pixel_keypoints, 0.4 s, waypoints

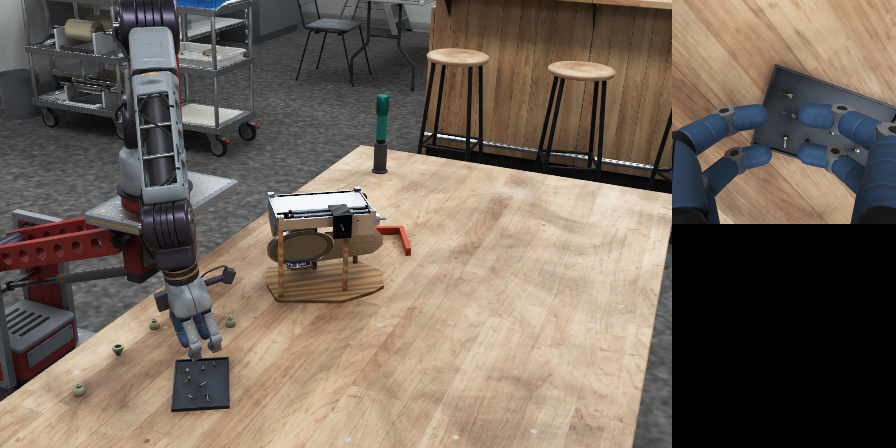R -241 220 1432, 12 88 47, 46 37 -81, 22, tips 18 -19 131, 18 19 131, -18 19 131, -18 -19 131. Base. Camera 825, 2 -92 -40

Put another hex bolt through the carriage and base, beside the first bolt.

R347606500358682499363701498t500500500i500500500m500499500r500500500 B500500500
